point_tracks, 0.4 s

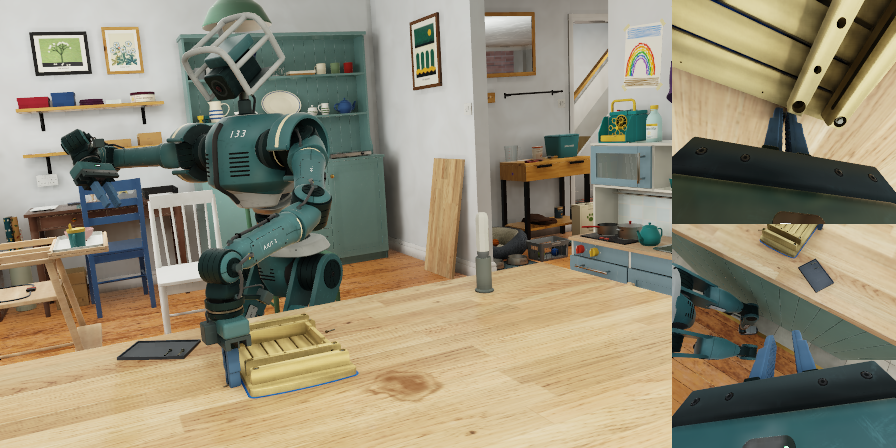R -587 -56 1561, 56 78 -27, -47 3 -88, 24. L -185 279 1078, 8 98 16, 47 11 -87, 6. Base. Camera 447, -8 -98 -16
0: (89.6, 166.6, 1.594)
1: (116.8, 201.4, 1.581)
2: (103.4, 201.4, 1.542)
10: (225.1, 313.7, 1.059)
11: (234.6, 380.0, 1.067)
12: (229.9, 375.2, 1.089)
base: (0.000, 0.000, 0.000)

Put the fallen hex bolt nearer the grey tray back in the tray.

0: (89.6, 166.6, 1.594)
1: (116.8, 201.4, 1.580)
2: (103.4, 201.4, 1.542)
10: (221.7, 302.0, 1.061)
11: (231.1, 367.7, 1.071)
12: (227.3, 364.3, 1.088)
